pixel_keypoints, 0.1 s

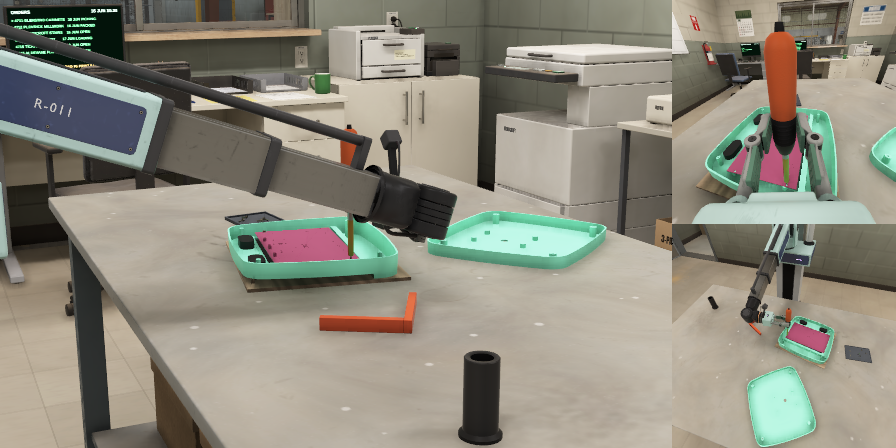R 25 -62 1608, -48 -19 86, 88 -12 46, 30. Base. Camera 473, -1 -97 -23

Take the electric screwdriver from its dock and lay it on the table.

R552460500509443504519441496 B500500500
